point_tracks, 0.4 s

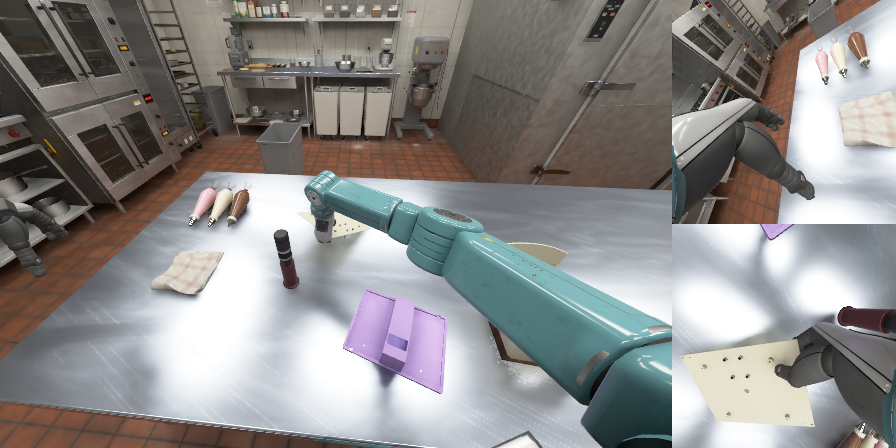R -20 11 726, 11 -7 99, -25 96 9, 0, tips 17 50 121, 21 64 124, 5 61 125. L -563 51 439, 0 76 65, 51 56 -66, 96, tips 15 10 124, 22 -104 125, 4 -104 125. Base. Head -16 41. Camera 569, 0 -76 -65
0: (322.9, 230.0, 0.607)
1: (329.7, 223.4, 0.725)
2: (328.1, 229.4, 0.726)
3: (0.017, 0.050, 0.121)
4: (0.021, 0.064, 0.124)
5: (0.005, 0.061, 0.125)
10: (-14.9, 198.3, 0.361)
11: (36.9, 269.8, 0.401)
12: (56.8, 231.8, 0.477)
13: (0.015, 0.010, 0.124)
14: (0.022, -0.104, 0.125)
15: (0.004, -0.104, 0.125)
base: (0.000, 0.000, 0.000)
head: (-0.271, 0.711)

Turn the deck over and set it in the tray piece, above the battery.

0: (322.9, 217.1, 0.565)
1: (329.6, 213.9, 0.684)
2: (327.7, 220.1, 0.685)
3: (0.017, 0.057, 0.118)
4: (0.020, 0.059, 0.122)
5: (0.005, 0.051, 0.121)
10: (-15.5, 198.4, 0.360)
11: (36.5, 269.9, 0.400)
12: (56.3, 231.9, 0.476)
13: (0.015, 0.011, 0.124)
head: (-0.268, 0.712)
